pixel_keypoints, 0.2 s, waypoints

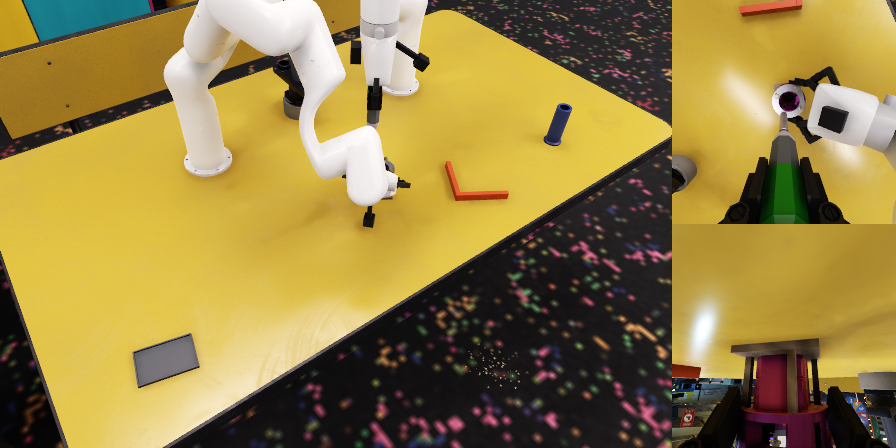R 104 -111 1292, 17 -15 97, -98 -17 15, 72. L 85 -282 1152, 0 69 72, -5 72 -69, 28. Camera 1674, 1 -69 -73

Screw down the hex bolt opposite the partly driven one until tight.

R536437501557435502525428501 L541231501537311509537304493
